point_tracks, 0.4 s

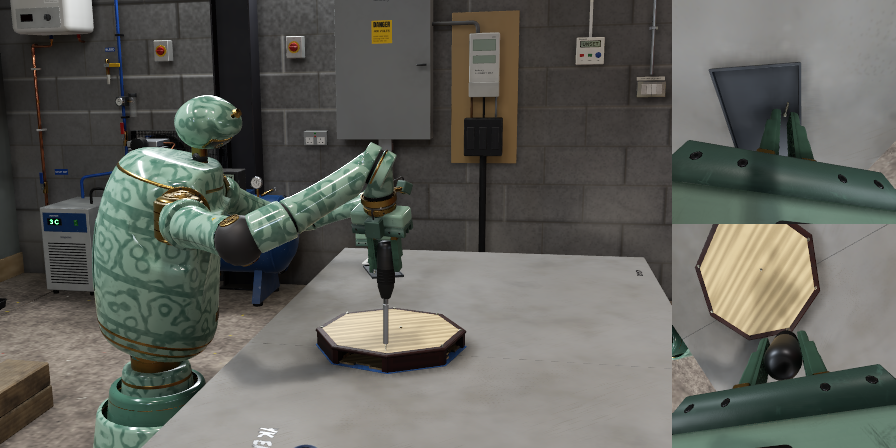R 102 79 1602, 14 90 42, 89 8 -46, 36. L 118 134 2424, 2 98 20, -99 -1 15, 11. Base. Camera 1373, -2 -98 -19
0: (379.1, 208.1, 1.552)
1: (373.2, 261.0, 1.615)
2: (398.8, 263.8, 1.589)
10: (373.8, 228.6, 2.400)
11: (369.1, 267.3, 2.426)
12: (379.2, 267.5, 2.421)
base: (0.000, 0.000, 0.000)

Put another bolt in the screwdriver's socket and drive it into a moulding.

0: (378.9, 209.2, 1.552)
1: (375.3, 262.3, 1.613)
2: (396.3, 264.7, 1.592)
10: (373.8, 228.6, 2.401)
11: (369.0, 267.4, 2.426)
12: (379.1, 267.6, 2.422)
